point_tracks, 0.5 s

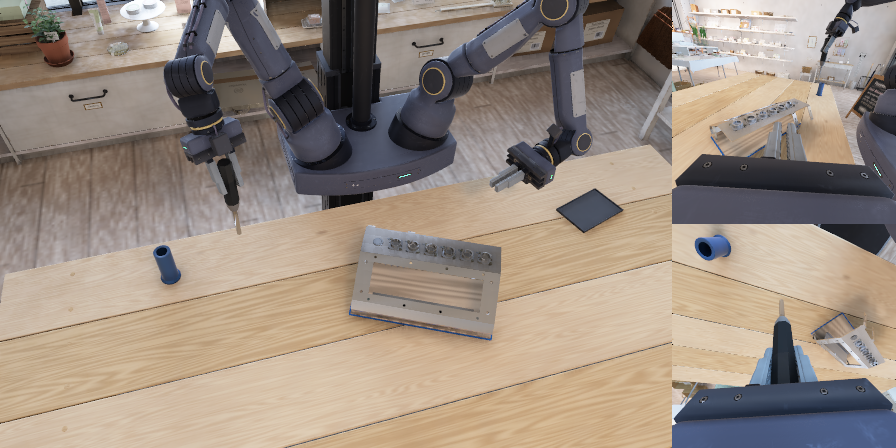R -213 -80 1129, 24 84 49, 79 -46 40, 28. L 370 -91 1288, -85 48 -20, -50 -65 57, 7. Base. Camera 1092, -1 -67 -75
0: (208.0, 128.0, 1.070)
1: (218.7, 188.2, 1.119)
2: (239.3, 177.9, 1.138)
10: (537.3, 159.1, 1.313)
11: (492.6, 179.6, 1.296)
12: (500.5, 186.8, 1.281)
base: (0.000, 0.000, 0.000)

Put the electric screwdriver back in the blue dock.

0: (146.9, 132.4, 1.071)
1: (166.9, 189.2, 1.126)
2: (175.8, 184.8, 1.134)
10: (537.2, 159.2, 1.313)
11: (492.3, 179.4, 1.297)
12: (500.6, 187.0, 1.280)
